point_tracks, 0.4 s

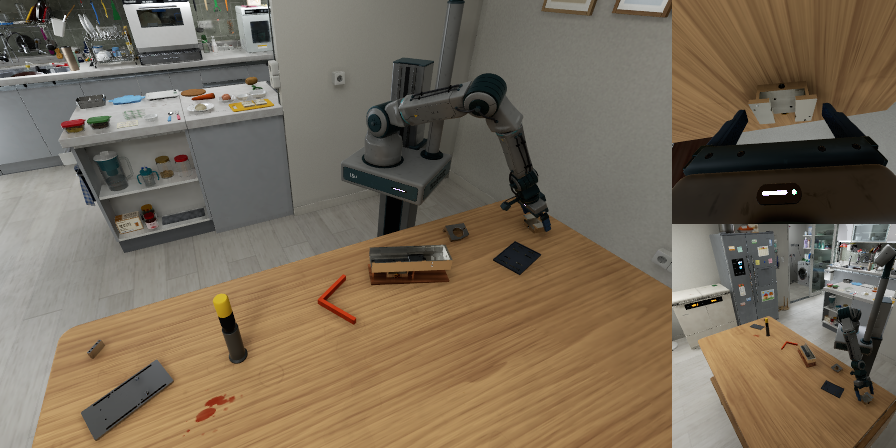R 757 -19 1313, 53 61 59, -22 -58 79, 109. Base. Camera 811, -2 -81 -59
0: (528.9, 197.2, 1.243)
1: (547.3, 227.9, 1.262)
2: (524.4, 208.6, 1.364)
base: (0.000, 0.000, 0.000)

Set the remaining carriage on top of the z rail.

0: (528.6, 198.1, 1.245)
1: (547.1, 228.7, 1.265)
2: (524.2, 209.5, 1.366)
